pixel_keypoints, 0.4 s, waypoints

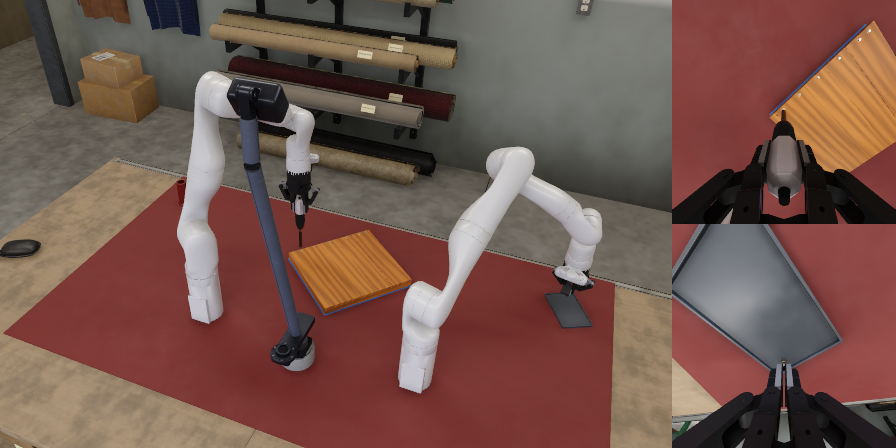R 741 204 1860, 14 63 76, -83 -34 44, 2. L -117 -59 1900, -1 80 60, 95 19 -24, 29. Camera 2074, 1 -80 -60

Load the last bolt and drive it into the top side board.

R738562500734595501729593499 L462418494468466495458463494
